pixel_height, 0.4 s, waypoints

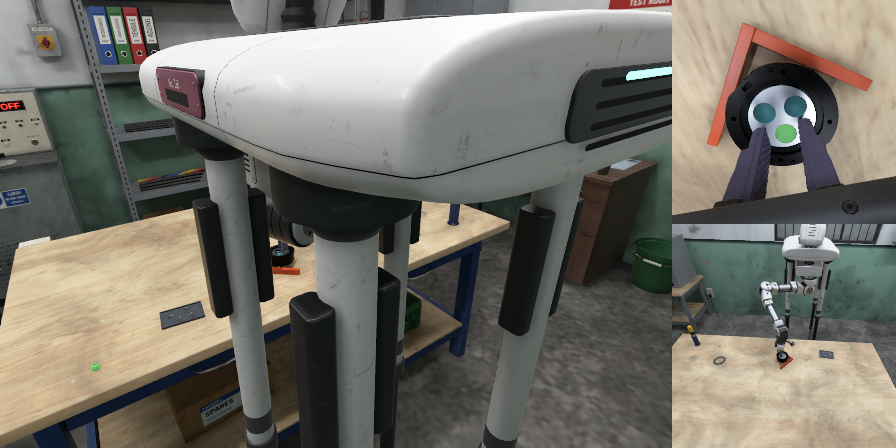R -195 605 1139, 0 100 0, -48 0 88, 25. Base. Camera 678, -1 42 91, 100 2 0

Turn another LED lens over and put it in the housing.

R282244077500500500500 B500500500
